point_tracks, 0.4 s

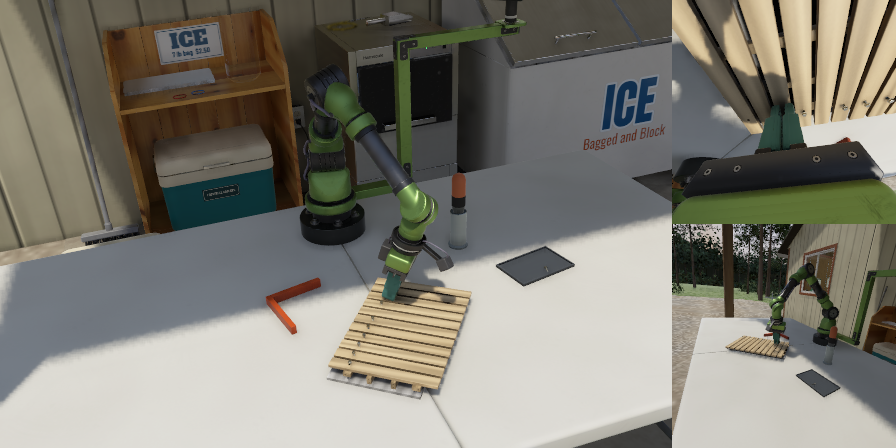R 115 142 1402, -20 79 57, -36 48 -80, 6. Camera 1622, -8 -87 -49
0: (404.6, 246.5, 1.333)
1: (391.4, 286.9, 1.412)
2: (387.7, 293.9, 1.392)

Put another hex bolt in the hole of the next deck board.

0: (404.6, 246.5, 1.333)
1: (392.2, 285.5, 1.417)
2: (386.9, 295.4, 1.387)
